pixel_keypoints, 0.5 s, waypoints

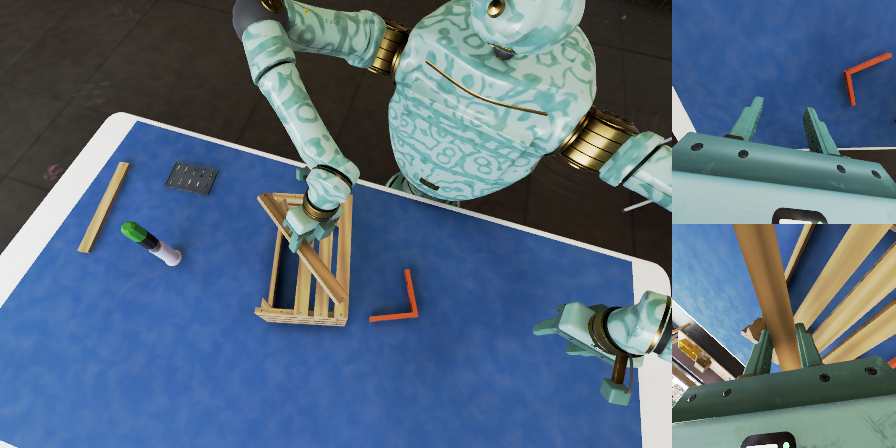R -77 42 706, -35 58 73, 72 -34 61, 30. L 411 214 595, -2 40 92, -84 -50 20, 53. Base. Camera 910, 2 -40 -92

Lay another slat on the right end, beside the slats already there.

R454491497445525542462522510 L769661500 B500500500
